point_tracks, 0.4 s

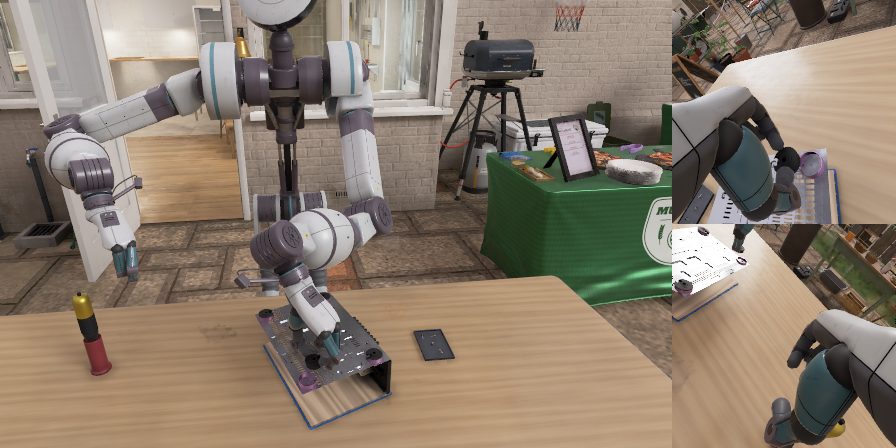R -496 122 1054, 1 91 42, 54 35 -76, 29, tips 24 24 133, 25 92 135, 9 55 92. L -40 280 906, 2 91 41, -78 -25 57, 14, tips 25 -33 133, 26 -80 136, 9 -54 87. Base. Camera 782, -1 -91 -42
0: (117.6, 228.9, 1.003)
1: (126.5, 269.5, 1.073)
2: (130.3, 278.5, 1.036)
3: (0.024, 0.024, 0.133)
4: (0.025, 0.092, 0.135)
5: (0.009, 0.055, 0.092)
10: (313.6, 310.6, 0.856)
11: (309.4, 355.3, 0.916)
12: (322.1, 362.4, 0.896)
13: (0.025, -0.033, 0.133)
14: (0.026, -0.080, 0.136)
15: (0.009, -0.054, 0.087)
base: (0.000, 0.000, 0.000)

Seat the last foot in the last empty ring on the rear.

0: (117.5, 228.9, 1.003)
1: (126.5, 269.5, 1.073)
2: (130.3, 278.5, 1.036)
3: (0.025, 0.024, 0.133)
4: (0.024, 0.092, 0.135)
5: (0.009, 0.055, 0.093)
10: (309.6, 316.2, 0.847)
11: (307.4, 359.3, 0.911)
12: (319.4, 366.1, 0.892)
13: (0.025, -0.034, 0.132)
14: (0.026, -0.078, 0.135)
